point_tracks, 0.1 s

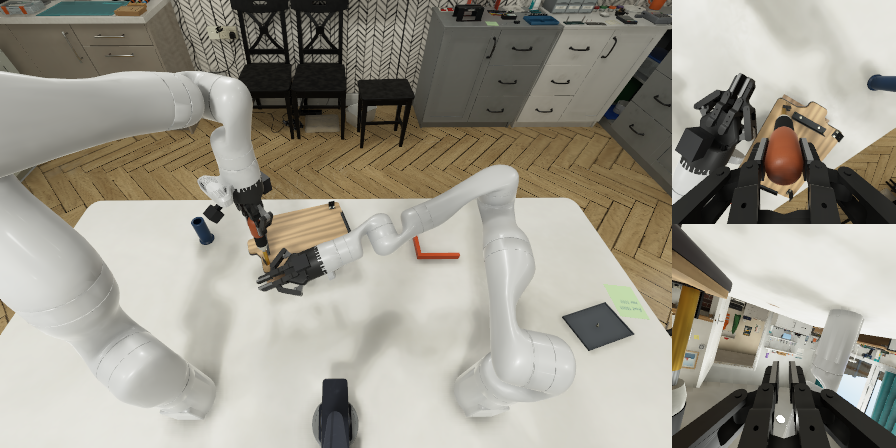R -169 144 757, -92 38 -1, 37 87 -33, 11. L -190 -2 722, -1 64 77, -73 -53 43, 34. Camera 1581, 0 -63 -77
0: (311.5, 262.3, 0.758)
1: (265.0, 275.1, 0.762)
2: (268.7, 286.8, 0.752)
10: (243.6, 184.9, 0.629)
11: (248.0, 216.2, 0.733)
12: (262.1, 228.3, 0.710)

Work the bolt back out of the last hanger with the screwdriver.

10: (243.4, 184.7, 0.628)
11: (252.5, 219.6, 0.725)
12: (257.7, 224.1, 0.717)
